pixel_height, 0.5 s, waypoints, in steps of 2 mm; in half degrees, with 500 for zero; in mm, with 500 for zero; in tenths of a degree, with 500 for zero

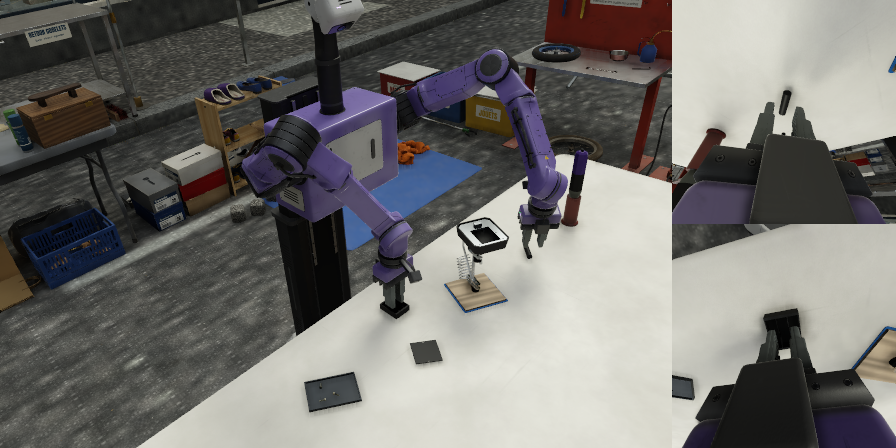R 66 905 1015, 0 100 1, 76 -1 65, 20. L 458 881 1185, 1 97 23, -100 -1 7, 28. Base. Camera 1700, -5 55 83, 100 9 0

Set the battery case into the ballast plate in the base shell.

R393303389500501499500 L532240409500500500500 B500500500
